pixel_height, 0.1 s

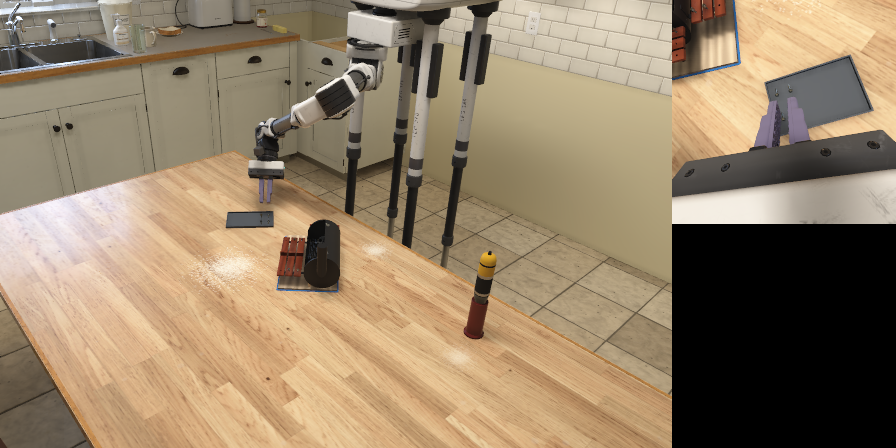R -195 827 1584, 0 75 -66, -100 0 -1, 11. Base. Camera 891, 2 50 87, 100 -4 0

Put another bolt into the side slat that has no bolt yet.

R261198052485493499500
